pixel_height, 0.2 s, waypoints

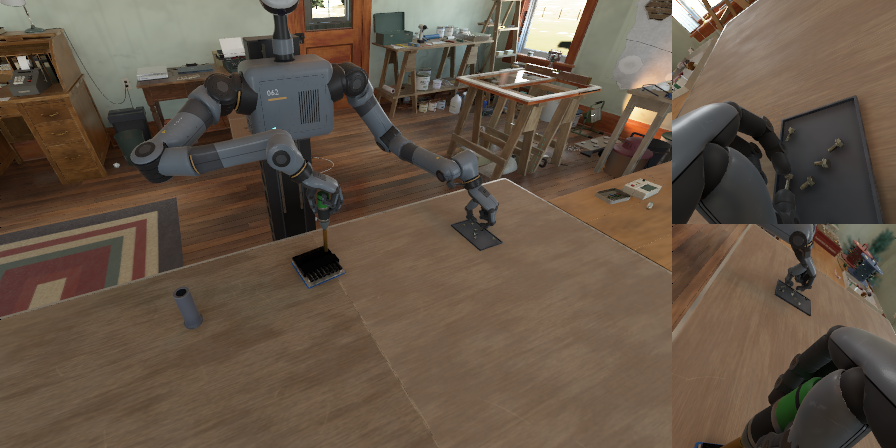R -38 539 792, 1 100 2, 99 -2 15, 26, tips 17 18 124, 25 59 125, 6 61 124, -14 43 56. L 486 697 914, 0 100 -1, -75 0 66, 5, tips 17 -32 108, 25 -61 109, 6 -44 75, -13 -41 67. Base. Camera 722, -1 60 80, 100 2 0

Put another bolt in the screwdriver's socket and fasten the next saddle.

R325208180501501500486t502529493i500488495m500484492r500500500 L477223024500500500501t500500500i500501500m500500500r500500499 B500500500
